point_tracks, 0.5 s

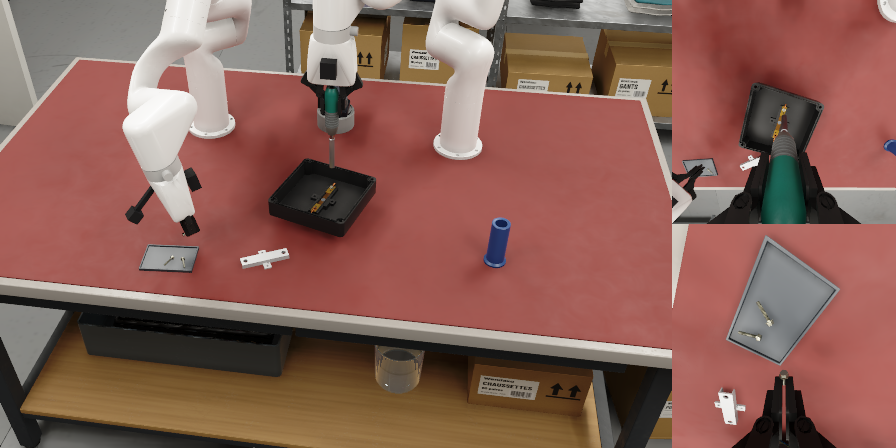R -316 0 1613, 21 72 66, -45 -53 72, 3. L -9 -261 1601, -1 77 64, 99 10 -11, 30. Camera 1869, 0 -76 -64
0: (167.9, 180.5, 1.533)
1: (189.4, 225.6, 1.605)
2: (186.1, 220.0, 1.621)
10: (331.0, 48.8, 1.525)
11: (342.4, 101.4, 1.598)
12: (319.3, 99.6, 1.604)

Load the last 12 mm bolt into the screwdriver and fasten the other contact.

0: (163.5, 174.8, 1.553)
1: (204.0, 206.8, 1.626)
2: (197.0, 209.0, 1.636)
10: (327.9, 47.8, 1.522)
11: (332.6, 100.0, 1.597)
12: (323.3, 99.3, 1.599)
